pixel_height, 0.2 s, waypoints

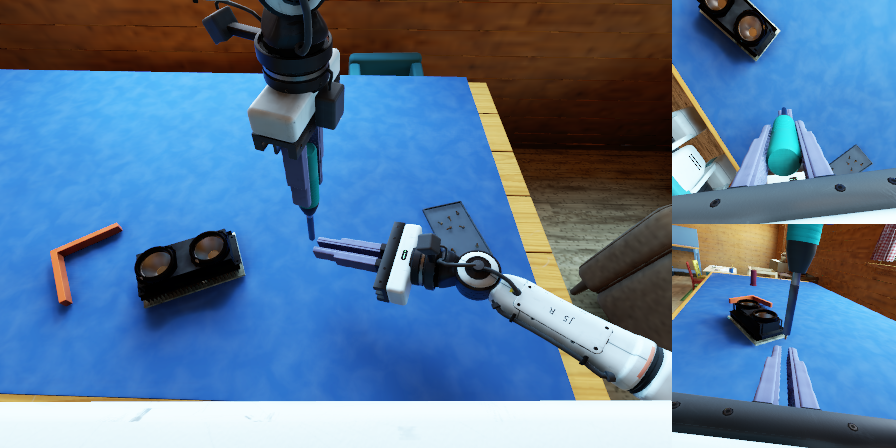R -23 514 294, -90 27 33, 35 0 94, 9. L -39 349 299, -1 100 0, 33 0 94, 33. Base. Head 0 56. Camera 604, 0 83 56, 100 0 0

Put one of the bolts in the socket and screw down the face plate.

R329249094500500500501 L301182262500500499467 B500500501
